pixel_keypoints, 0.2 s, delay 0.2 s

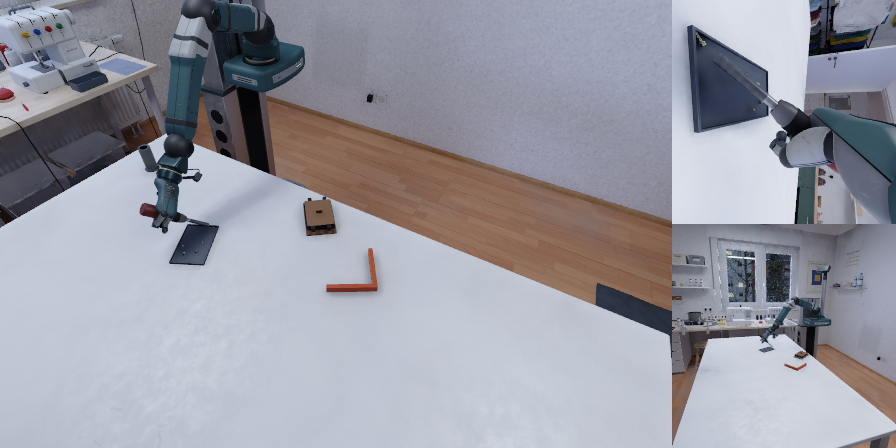R -501 13 987, -60 74 32, 40 62 -67, 0, tips 35 65 103, 20 39 66, 5 39 64. Base. Camera 780, 2 -70 -71

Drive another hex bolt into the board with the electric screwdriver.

R335462504322506520321514520t500501499i501509491m500508493 B500500500
